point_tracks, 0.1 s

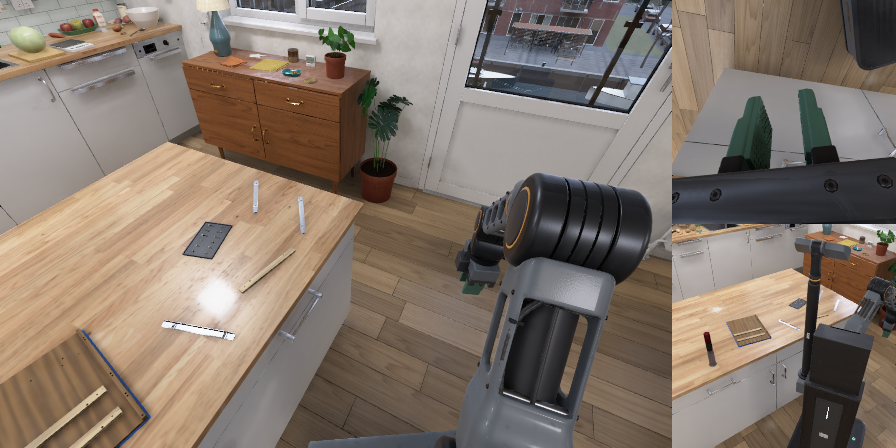R 318 141 777, 0 73 68, -11 68 -73, 26. Base. Camera 743, 0 -73 -68
0: (484.8, 248.0, 0.696)
1: (467.2, 274.8, 0.794)
2: (470.9, 290.4, 0.761)
base: (0.000, 0.000, 0.000)

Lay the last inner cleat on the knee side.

0: (482.5, 247.5, 0.697)
1: (465.2, 274.3, 0.795)
2: (468.9, 289.9, 0.762)
base: (0.029, 0.002, 0.122)
